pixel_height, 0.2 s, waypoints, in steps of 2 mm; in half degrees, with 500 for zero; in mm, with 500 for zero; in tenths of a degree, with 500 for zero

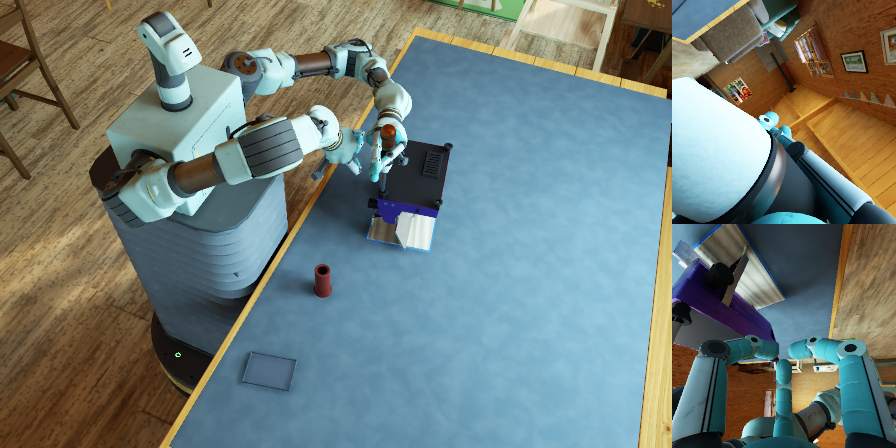R 54 1040 1028, 37 82 44, -40 -28 87, 14, tips 0 -15 133, 13 7 132, -13 8 133. L 107 917 863, -18 0 -98, 98 -1 -18, 18, tips 0 -19 141, 10 -11 154, -14 -8 155. Base. Camera 2034, 1 79 61, 100 -1 0

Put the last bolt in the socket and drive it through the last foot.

R352156497t500500500i500500500m501499500 L379171557500500503515t502474476i503510499m501513497 B500500500
